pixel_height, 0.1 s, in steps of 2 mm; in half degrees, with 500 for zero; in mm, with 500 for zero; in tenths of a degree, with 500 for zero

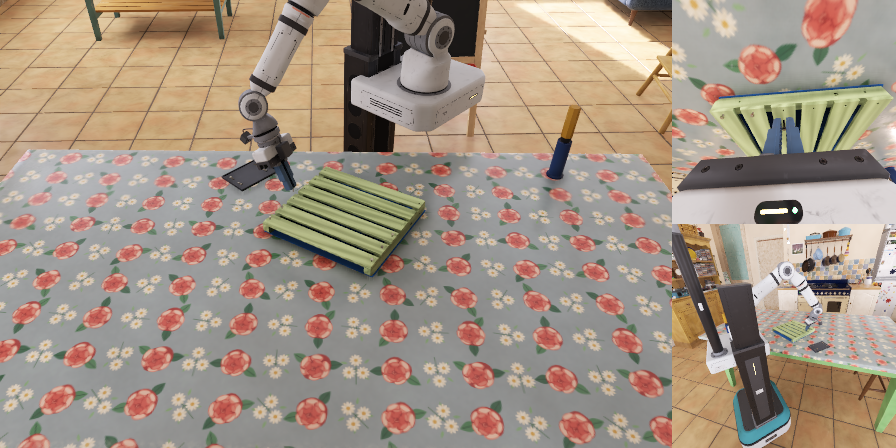R -122 835 1169, 37 90 -23, 52 1 85, 6. Base. Camera 1672, 0 64 77, 100 0 0

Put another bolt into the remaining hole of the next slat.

R289184417500500500494 B500500500
